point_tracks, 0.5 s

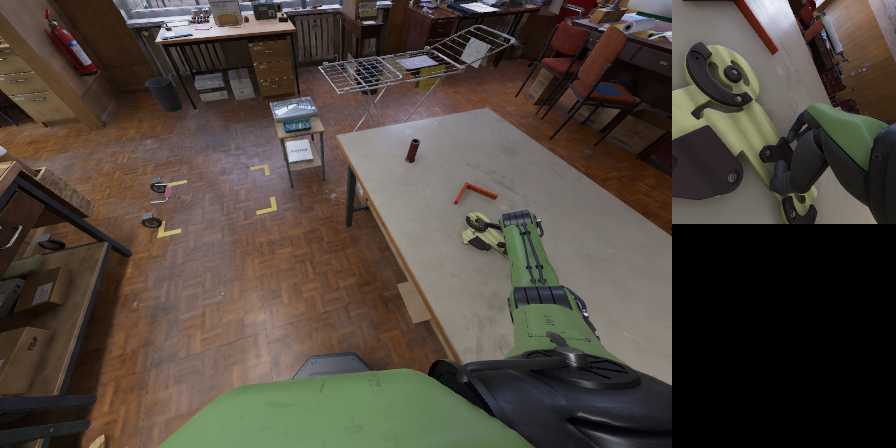R 610 81 782, 26 75 60, 70 -58 41, 19, tips 18 23 107, 17 70 107, 6 45 63, -10 43 56. Base. Head -5 54. Camera 1448, 0 -59 -81
0: (517.6, 220.0, 0.710)
1: (507.6, 249.6, 0.774)
2: (511.9, 242.7, 0.790)
3: (0.018, 0.023, 0.107)
4: (0.017, 0.070, 0.107)
5: (0.006, 0.045, 0.063)
6: (-0.010, 0.043, 0.056)
base: (0.000, 0.000, 0.000)
head: (-0.086, 0.941)

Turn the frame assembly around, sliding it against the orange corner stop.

0: (510.4, 215.8, 0.725)
1: (506.1, 243.3, 0.790)
2: (507.4, 238.5, 0.802)
3: (0.017, 0.038, 0.101)
4: (0.019, 0.057, 0.102)
